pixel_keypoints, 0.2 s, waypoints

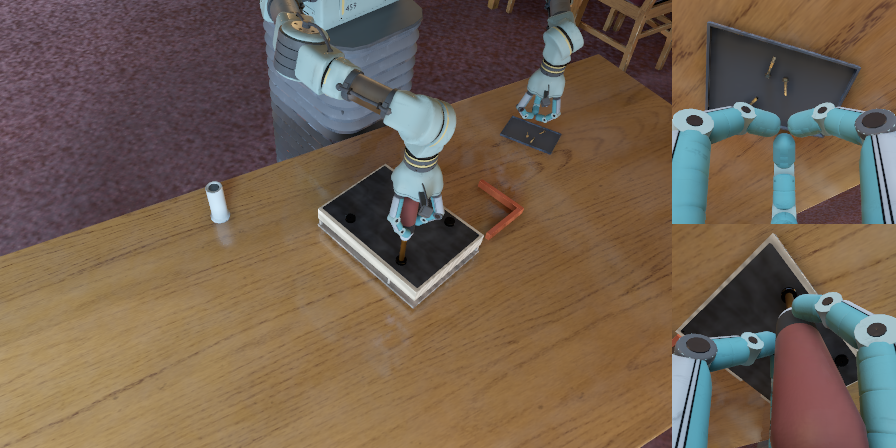R 148 -11 1051, 0 66 75, -89 -34 30, 22, tips 0 -13 140, 36 -6 143, -8 2 139. L 547 -295 1471, -1 64 77, -97 17 -15, 9, tips 0 12 133, 11 -6 133, -11 -6 132. Base. Camera 1002, 1 -64 -77

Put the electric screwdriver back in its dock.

R579433511582504512559489513t500491502i503506501m489507503 L709286500690342499701338500t500499500i500500500m500500500 B500500500
